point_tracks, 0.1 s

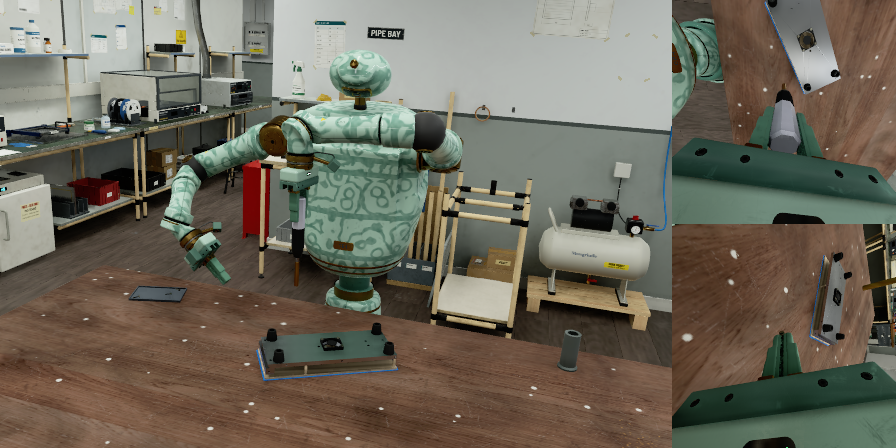R -304 149 1685, 65 75 -10, 54 -55 -64, 2. L -92 -21 1510, -5 96 28, -44 23 -87, 29. Base. Camera 1515, 5 -96 -29
0: (196.0, 244.3, 1.696)
1: (221.9, 279.5, 1.692)
2: (225.3, 275.6, 1.678)
10: (299.0, 166.0, 1.476)
11: (292.5, 216.6, 1.488)
12: (302.4, 212.1, 1.531)
base: (0.000, 0.000, 0.000)

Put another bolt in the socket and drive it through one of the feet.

0: (204.0, 251.3, 1.688)
1: (235.6, 281.1, 1.674)
2: (236.1, 278.0, 1.657)
10: (290.0, 159.7, 1.494)
11: (284.5, 209.2, 1.511)
12: (292.5, 205.9, 1.545)
